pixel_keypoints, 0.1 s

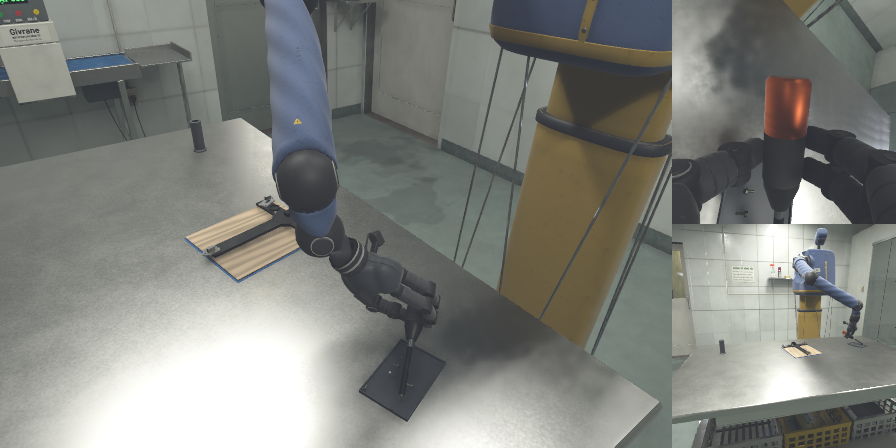R 146 164 828, 65 57 50, 71 -20 -68, 27, tips 0 -26 176, 15 23 178, -15 23 177. Base. Camera 669, 0 -84 -54

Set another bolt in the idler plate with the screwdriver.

R538580498570630492585628504t500521492i500485494m500484494
